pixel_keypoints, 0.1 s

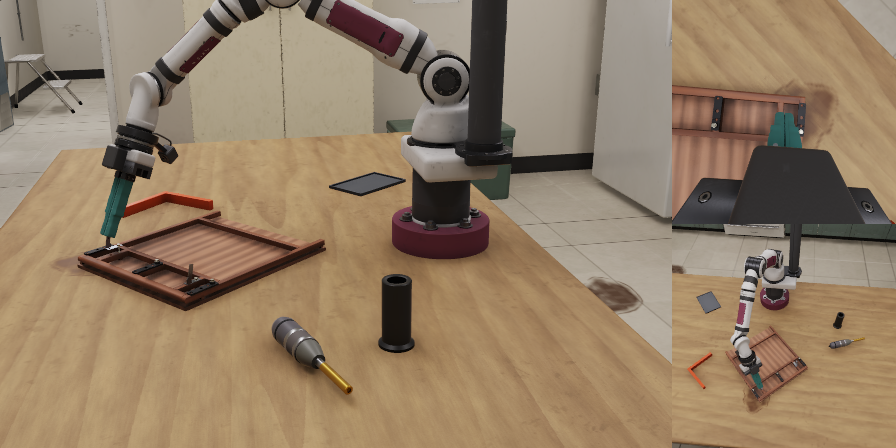R -377 9 1322, -28 96 -3, -76 -20 62, 0. Camera 1254, -2 -95 -33

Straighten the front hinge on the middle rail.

R295406501
